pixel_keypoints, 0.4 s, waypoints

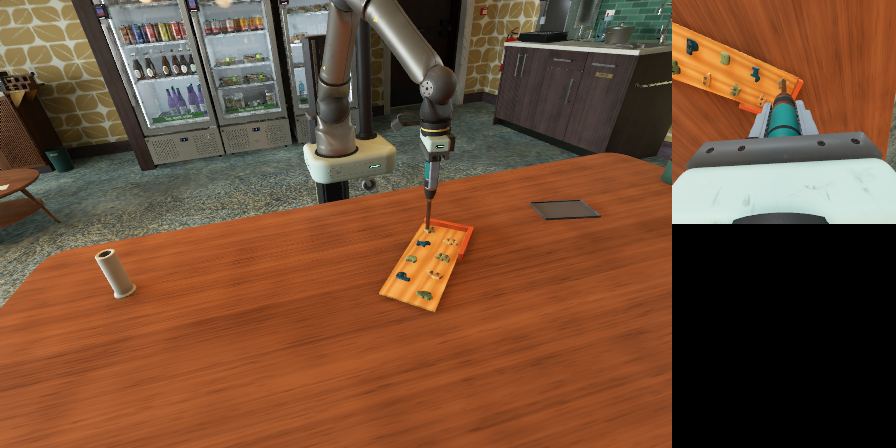R 240 -111 835, 8 84 53, 3 -53 85, 33. Base. Camera 522, -8 -85 -53

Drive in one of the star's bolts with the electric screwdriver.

R596370508595445512591434502
